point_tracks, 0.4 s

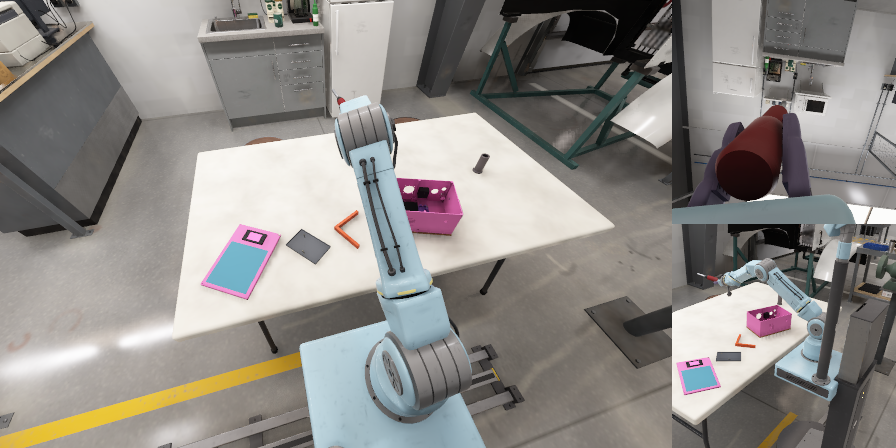R 30 -405 925, -17 -49 86, -90 44 7, 34. Base. Camera 1566, 0 -63 -78
0: (350.3, 118.0, 0.822)
1: (349.7, 110.6, 0.923)
2: (336.6, 117.4, 0.926)
base: (0.000, 0.000, 0.000)

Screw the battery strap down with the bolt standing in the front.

0: (341.4, 124.6, 0.818)
1: (343.0, 122.5, 0.928)
2: (331.1, 122.7, 0.924)
